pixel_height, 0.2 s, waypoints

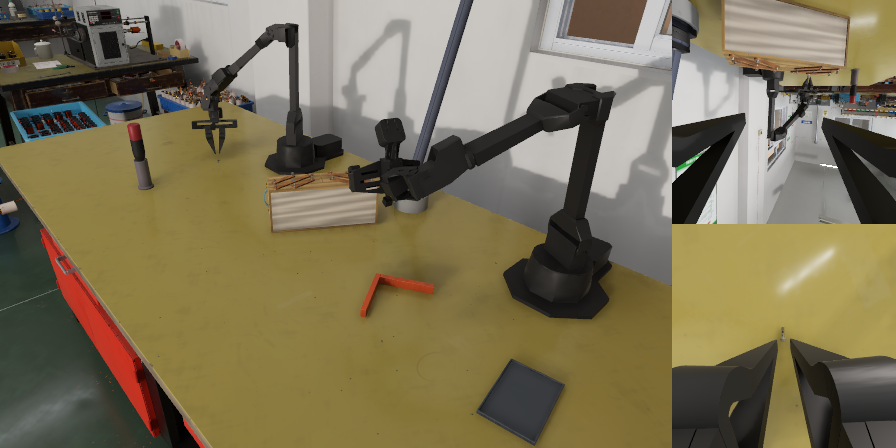R -408 625 1576, 2 98 -21, -99 -1 -17, 11. L 66 426 955, -39 28 88, -91 -2 -41, 66. Camera 664, 0 50 86, 100 -1 0

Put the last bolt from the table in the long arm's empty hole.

R216151034501501500500 L364171238
